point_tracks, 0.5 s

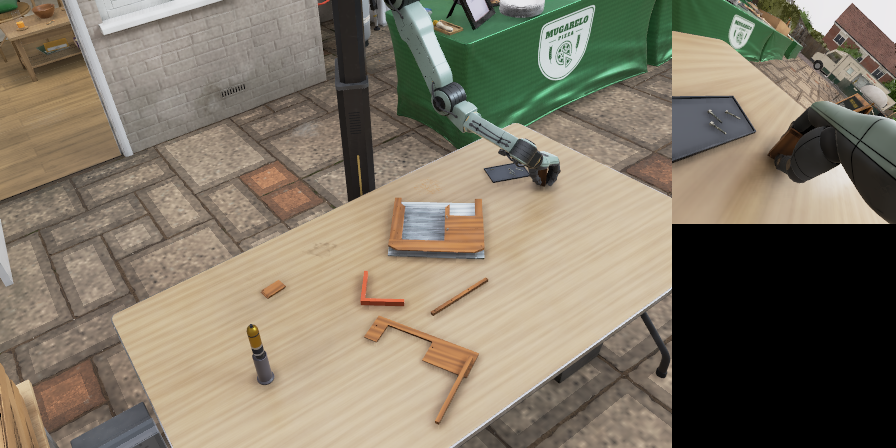R 748 -159 2166, 21 69 69, 75 -57 34, 2, tips 21 50 146, 27 70 149, 6 72 149, -16 67 146. Base. Camera 1331, -10 -77 -63
0: (540.0, 154.3, 2.083)
1: (537.3, 181.3, 2.162)
2: (541.0, 178.0, 2.170)
3: (0.021, 0.050, 0.146)
4: (0.027, 0.070, 0.149)
5: (0.006, 0.072, 0.149)
6: (-0.016, 0.067, 0.146)
base: (0.000, 0.000, 0.000)

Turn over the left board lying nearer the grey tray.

0: (543.6, 153.7, 2.097)
1: (545.5, 176.3, 2.185)
2: (548.9, 172.6, 2.188)
3: (0.022, 0.065, 0.140)
4: (0.027, 0.059, 0.145)
5: (0.006, 0.066, 0.147)
6: (-0.016, 0.066, 0.145)
